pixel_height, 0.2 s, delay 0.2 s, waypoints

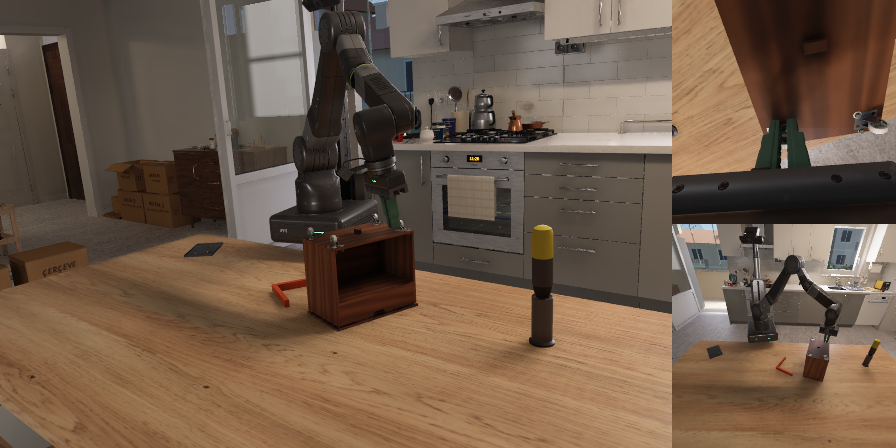R 109 300 1249, 16 98 8, -43 0 90, 6. Base. Camera 503, -2 23 97, 100 7 0

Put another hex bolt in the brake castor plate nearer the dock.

R393223199500500500494 B500499500
